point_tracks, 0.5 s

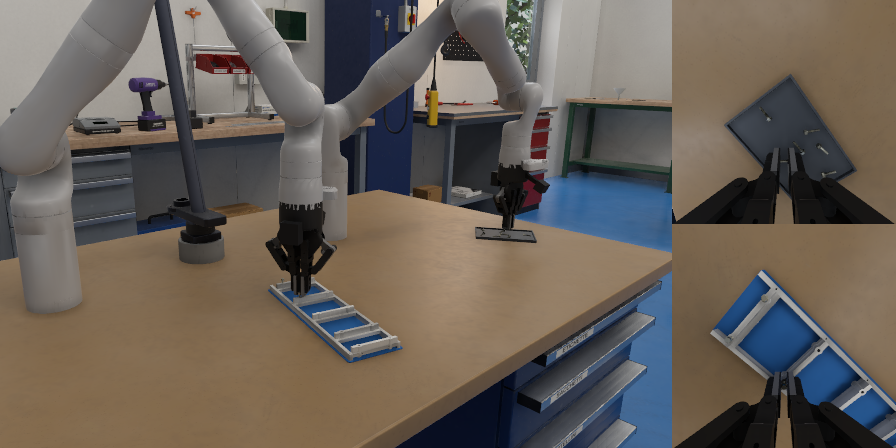R -62 101 995, -2 96 26, 95 10 -30, 6. L 448 -13 1450, -1 96 26, -75 16 -64, 8. Camera 408, 1 -96 -26
0: (299.9, 214.3, 0.964)
1: (293.1, 278.8, 0.999)
2: (306.7, 280.6, 0.991)
10: (512.1, 172.2, 1.419)
11: (504.7, 218.8, 1.441)
12: (510.7, 217.1, 1.459)

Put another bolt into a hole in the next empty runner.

0: (302.6, 215.9, 0.962)
1: (298.9, 279.6, 1.001)
2: (305.3, 283.1, 0.986)
10: (512.1, 172.2, 1.419)
11: (504.6, 218.9, 1.441)
12: (510.8, 217.1, 1.459)
